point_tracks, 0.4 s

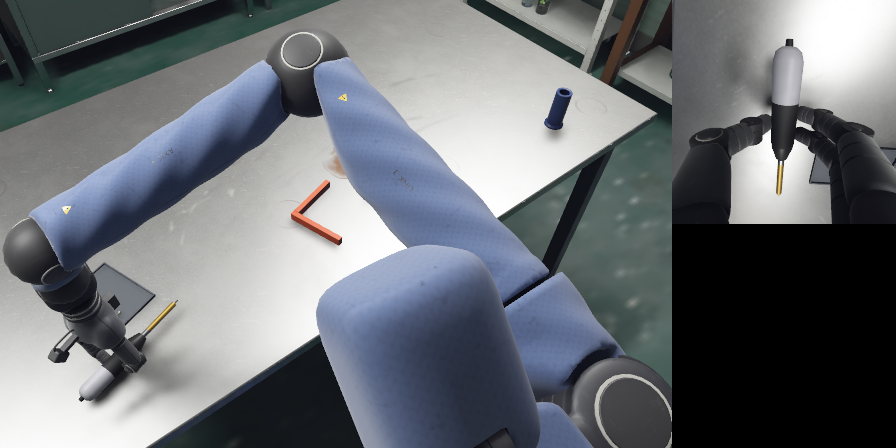R -391 240 1067, 3 62 79, -84 -41 35, 26, tips 0 -25 175, 15 24 178, -15 24 178. Base. Camera 997, 0 -65 -76
0: (95.3, 323.9, 0.973)
1: (127.7, 362.3, 1.059)
2: (109.4, 349.7, 1.076)
3: (0.000, -0.025, 0.175)
4: (0.015, 0.024, 0.178)
5: (-0.015, 0.024, 0.178)
base: (0.000, 0.000, 0.000)

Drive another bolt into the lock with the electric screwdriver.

0: (93.6, 320.1, 0.964)
1: (123.7, 357.1, 1.053)
2: (111.0, 348.5, 1.064)
3: (0.000, 0.003, 0.163)
4: (0.015, 0.001, 0.169)
5: (-0.015, 0.001, 0.169)
